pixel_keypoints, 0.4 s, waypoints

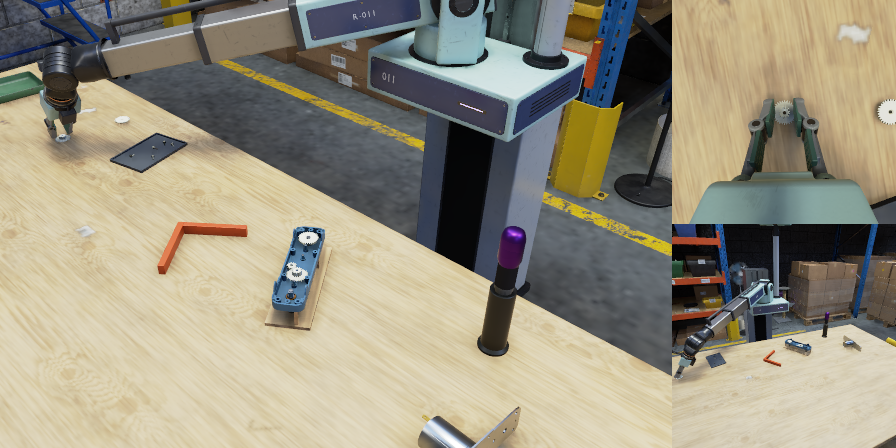R -639 -221 1555, -35 41 84, 79 -36 50, 24. Base. Camera 753, 0 -81 -58

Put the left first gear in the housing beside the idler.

R227315501216362501235354501
